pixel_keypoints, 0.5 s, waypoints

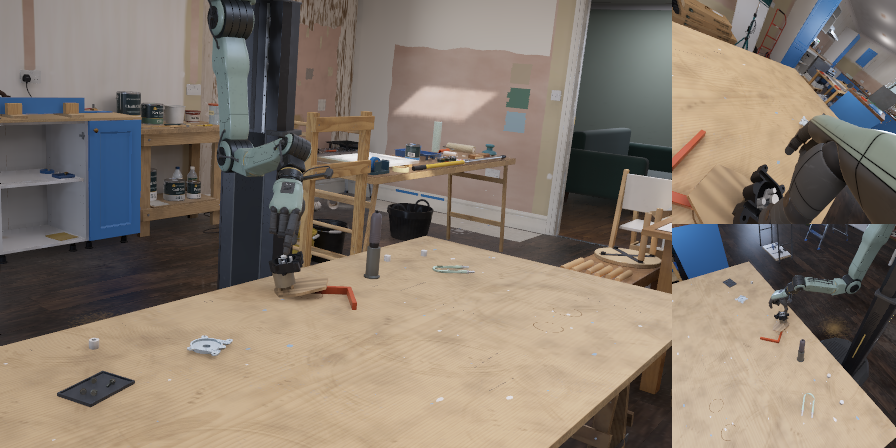R -118 50 1876, -7 98 21, -10 20 -97, 61, tips 19 1 149, 19 110 150, 8 53 90, -13 48 80. Base. Camera 615, 7 -97 -22

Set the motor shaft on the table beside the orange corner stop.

R471459504469522502468533506t500501500i500500500m500500500r500500500 B488500456
